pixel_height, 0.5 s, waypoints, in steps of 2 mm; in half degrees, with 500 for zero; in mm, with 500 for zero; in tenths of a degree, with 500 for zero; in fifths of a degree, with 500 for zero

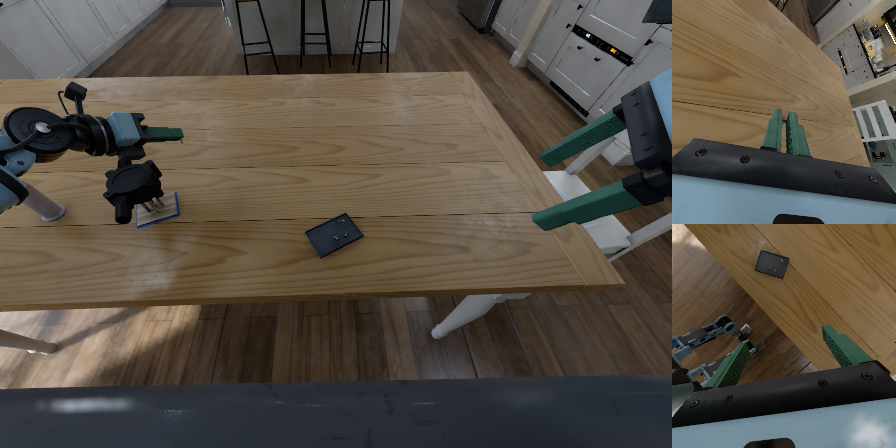R 246 206 206, -37 91 21, 48 0 88, 102. L -357 338 490, 50 48 72, 82 -52 -23, 8. Base. Head -1 54. Camera 1253, 0 81 59, 100 0 0

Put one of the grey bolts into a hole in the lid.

R552182524500500500500 L114148457557507522492 B500500500
